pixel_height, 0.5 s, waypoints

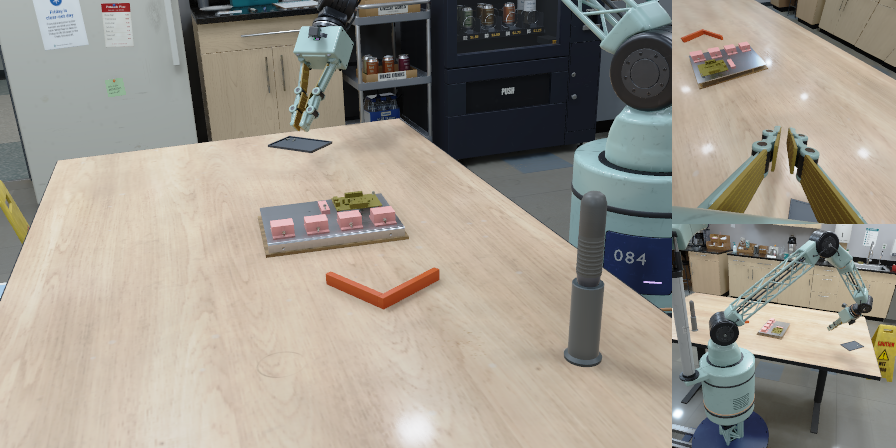R -112 439 1751, -31 75 -58, -87 1 48, 13. Base. Camera 550, -2 38 93, 100 6 0

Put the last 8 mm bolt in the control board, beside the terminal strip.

R296120061457514528499 B500500500
